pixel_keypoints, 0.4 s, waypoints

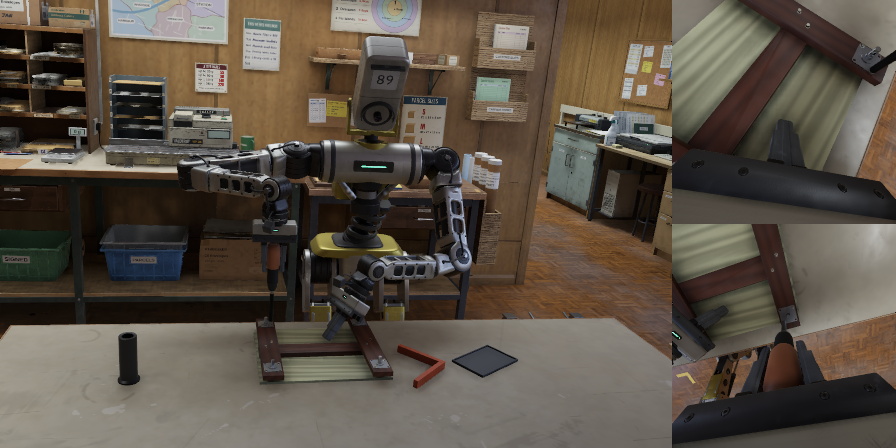R -163 111 1636, -7 96 28, -99 -2 -15, 34. L -20 289 1646, -55 83 -6, -51 -27 82, 0. Base. Camera 1515, 6 -96 -28

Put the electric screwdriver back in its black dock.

R438478494446545493428545494 L516605499489660500493665500 B500500500
